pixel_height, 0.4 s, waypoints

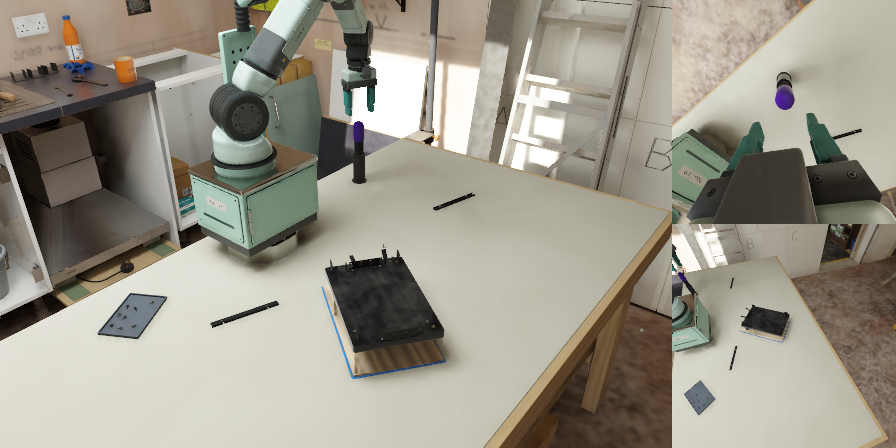R 52 589 1719, 0 100 -1, 92 0 39, 62. Camera 838, -2 50 87, 100 3 0

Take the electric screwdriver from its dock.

R357113227500500500500
